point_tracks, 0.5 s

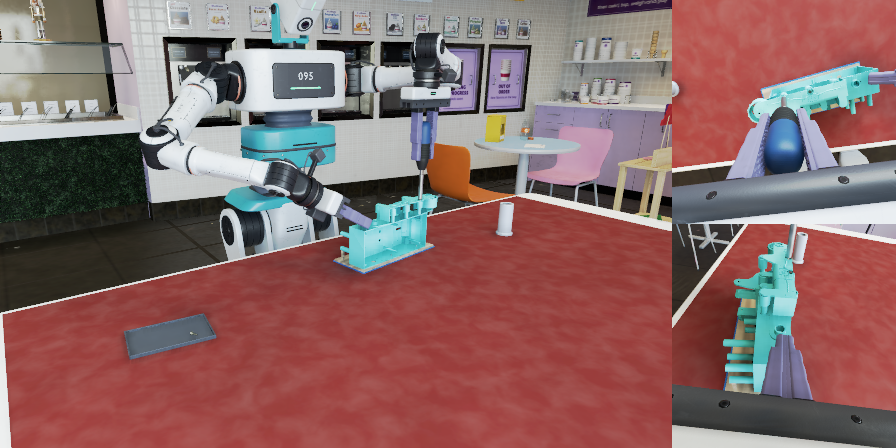R 69 -5 1162, 71 35 62, 57 24 -79, 0. L 220 -176 1230, -1 95 30, -82 17 -55, 34. Base. Camera 462, -1 -95 -30
0: (328.1, 202.4, 1.088)
1: (361.3, 220.1, 1.170)
2: (366.5, 222.0, 1.154)
10: (424.3, 105.3, 1.194)
11: (413.6, 154.7, 1.215)
12: (429.1, 152.8, 1.245)
base: (0.000, 0.000, 0.000)

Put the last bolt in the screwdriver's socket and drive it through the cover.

0: (327.5, 201.1, 1.087)
1: (360.4, 219.5, 1.169)
2: (365.6, 221.4, 1.153)
10: (423.9, 101.9, 1.191)
11: (414.9, 151.4, 1.215)
12: (427.4, 149.8, 1.239)
